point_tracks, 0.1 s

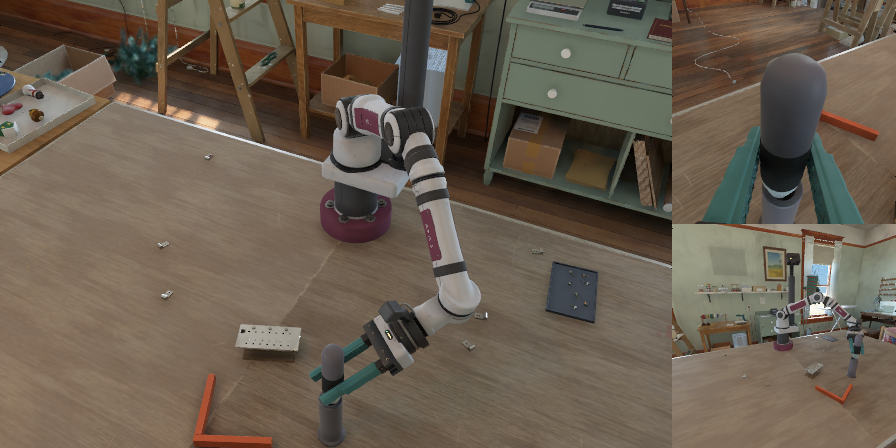R -19 248 922, -84 55 3, -37 -61 70, 34. Camera 1718, -1 -75 -67
0: (388.3, 342.2, 0.918)
1: (329.1, 398.7, 0.904)
2: (316.5, 370.5, 0.941)

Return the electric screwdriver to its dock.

0: (387.8, 345.6, 0.924)
1: (325.1, 392.9, 0.921)
2: (320.4, 382.4, 0.935)
